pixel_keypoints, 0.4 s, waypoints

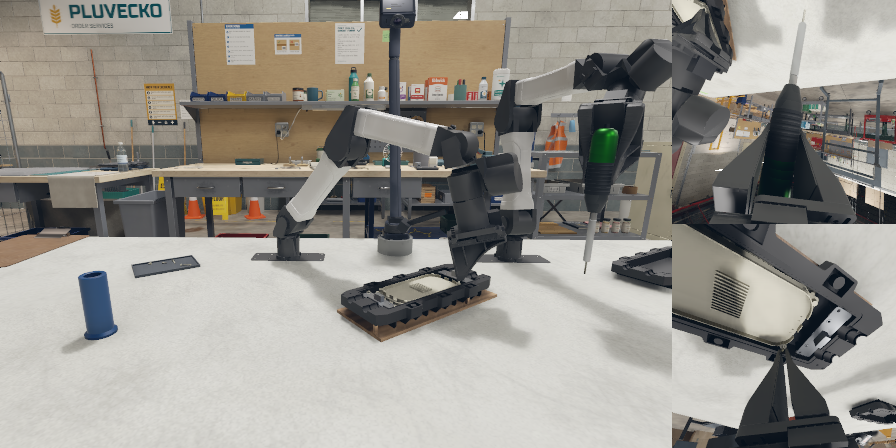R 244 99 718, 25 96 14, 27 -21 94, 6. L 434 -77 600, -58 68 -45, 71 15 -68, 35. Camera 312, 0 -98 -22

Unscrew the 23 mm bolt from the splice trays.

R612488474624575506617570498 L777367500777431506744427494
